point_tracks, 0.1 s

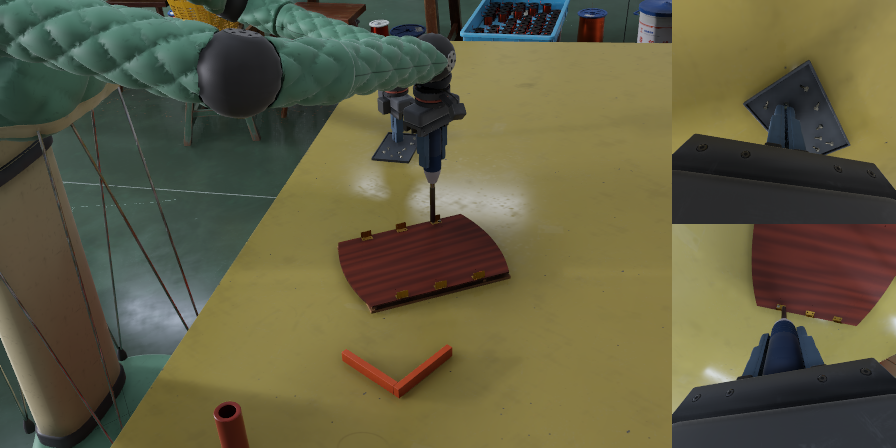R 191 -133 1518, 8 82 56, -75 42 -51, 36. L 158 -224 1963, 8 84 54, 41 46 -79, 2. Camera 1655, -9 -84 -54
0: (430.7, 100.5, 1.450)
1: (440.8, 150.5, 1.532)
2: (421.5, 161.0, 1.504)
10: (394.8, 91.9, 1.899)
11: (398.8, 137.0, 1.954)
12: (394.8, 133.9, 1.971)

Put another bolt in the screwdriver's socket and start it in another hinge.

0: (430.6, 102.6, 1.452)
1: (434.5, 155.6, 1.525)
2: (427.5, 159.4, 1.515)
10: (394.7, 91.9, 1.899)
11: (398.6, 136.9, 1.955)
12: (394.8, 134.0, 1.971)
